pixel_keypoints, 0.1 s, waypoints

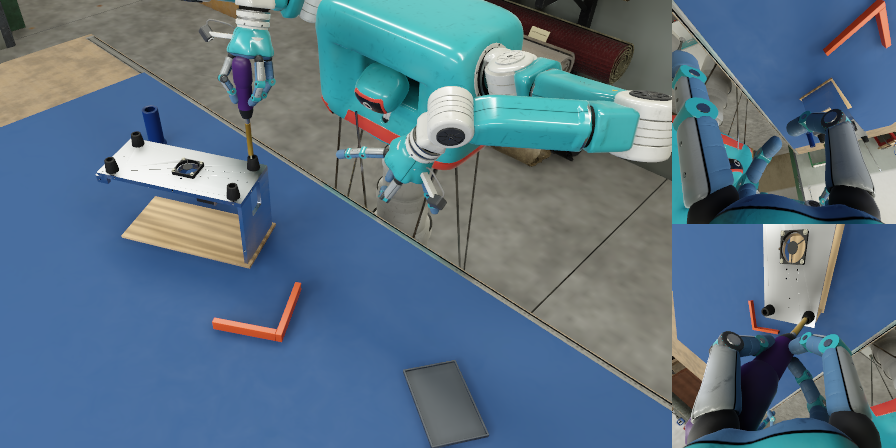R -163 -230 1152, -12 94 33, 84 -8 54, 23, tips 0 -22 120, 16 0 118, 0 14 118, -20 0 120. L 86 -67 1092, -38 41 83, -34 77 -54, 13, tips 0 13 112, 96 0 109, 0 -13 111, -96 0 109. Base. Camera 910, 1 -75 -66

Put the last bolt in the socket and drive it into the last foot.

R416211499404311503418312496t500526483i478489486m498489495r529489480 L582344482554427478571417477t500501499i500500500m500500500r500500500 B500500500
